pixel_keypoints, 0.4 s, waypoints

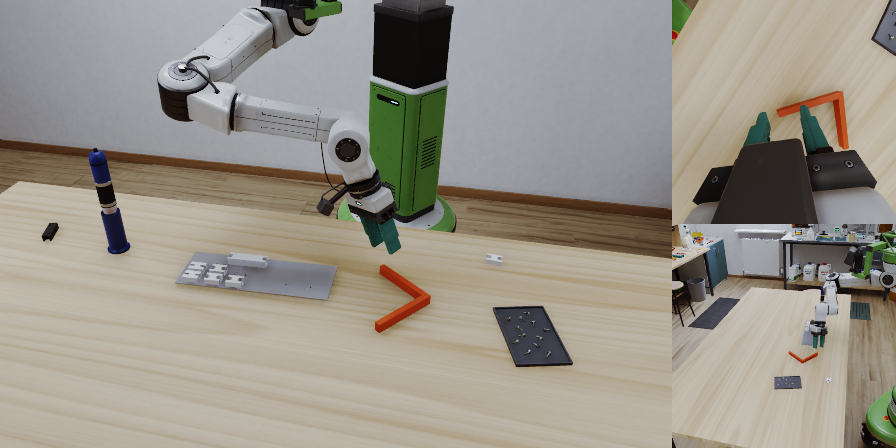R 98 37 1163, 33 83 45, 55 22 -81, 45. Base. Camera 721, 0 -85 -53

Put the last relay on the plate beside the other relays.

R618445516605518512635527529 B500500500
